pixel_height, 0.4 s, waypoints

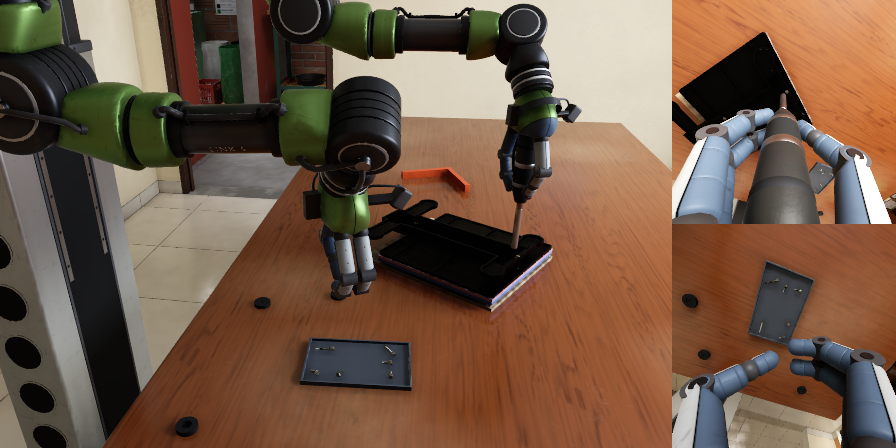R 3 372 608, 0 100 0, 32 0 -95, 9, tips 0 -14 130, 12 13 131, -12 13 131. L 297 334 850, -3 100 -1, 23 0 -97, 20, tips 0 19 145, 12 -19 146, -12 -16 145. Base. Camera 511, -1 42 91, 100 2 0

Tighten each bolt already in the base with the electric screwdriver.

R341284139500500499501t500502500i500499500m500499500 L475169187499500501485t500468483i500525490m500522490 B500500500
